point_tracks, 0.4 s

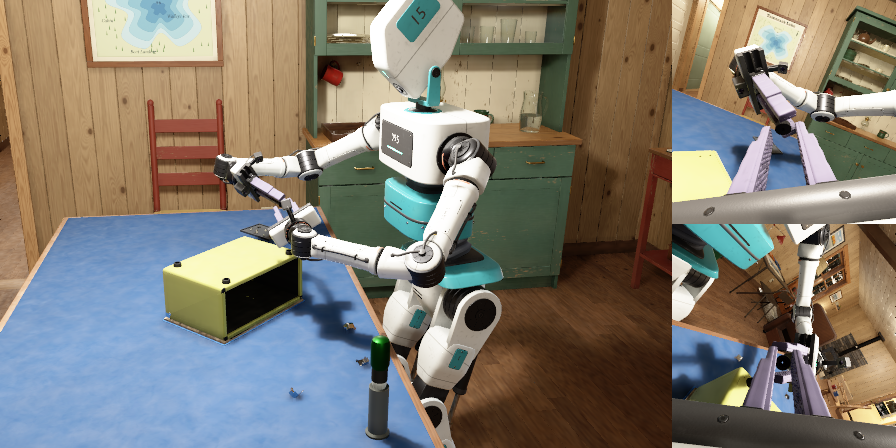R -150 -67 1893, 70 41 -59, -32 -55 -77, 19. L -142 -46 1879, -25 -35 90, 85 -53 3, 32. Base. Camera 829, 1 -95 -33
0: (253.2, 182.7, 1.964)
1: (283.4, 203.0, 1.908)
2: (277.9, 194.7, 1.878)
10: (291.9, 221.6, 1.771)
11: (291.3, 201.2, 1.880)
12: (275.2, 211.2, 1.878)
base: (0.000, 0.000, 0.000)

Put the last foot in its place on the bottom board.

0: (252.6, 182.4, 1.966)
1: (282.3, 201.9, 1.908)
2: (277.6, 194.9, 1.883)
10: (293.1, 223.6, 1.756)
11: (292.5, 203.1, 1.865)
12: (276.2, 213.2, 1.864)
